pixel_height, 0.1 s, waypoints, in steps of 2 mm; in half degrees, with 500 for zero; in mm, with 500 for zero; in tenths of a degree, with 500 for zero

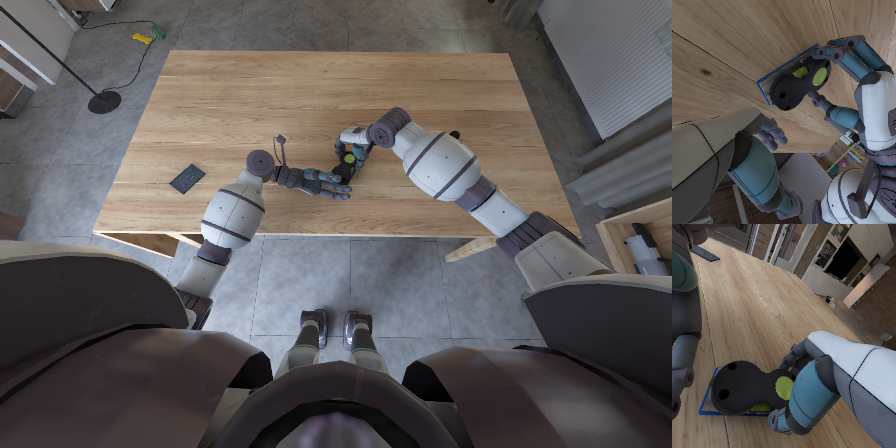R 53 699 535, -2 100 -2, -67 0 74, 67, tips 21 14 153, 34 102 155, 9 102 155. L 16 616 369, 91 -26 -31, -30 -95 -11, 89, tips 21 -3 153, 34 -112 155, 9 -113 154. Base. Camera 1504, 0 93 36, 100 0 0

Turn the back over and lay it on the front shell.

R349158402500500499486t502524497i499488499m500488498 L340185444500500500501t500500500i500500500m500500500 B501500500
